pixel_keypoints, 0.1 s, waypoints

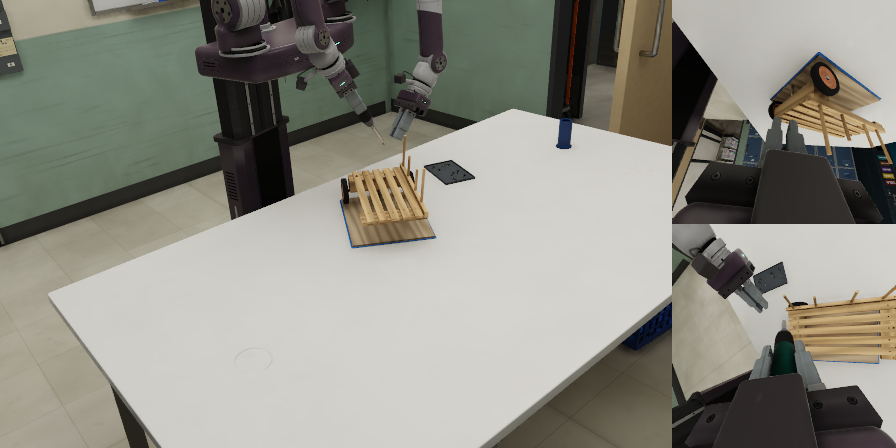R 55 -305 1628, 48 55 68, 27 65 -71, 31. L 170 -251 1798, -44 90 6, 50 30 -81, 10. Base. Camera 794, -8 -88 -47

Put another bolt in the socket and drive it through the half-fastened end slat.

R510279456522337452526349454 L584310501569370503567371510 B500499499
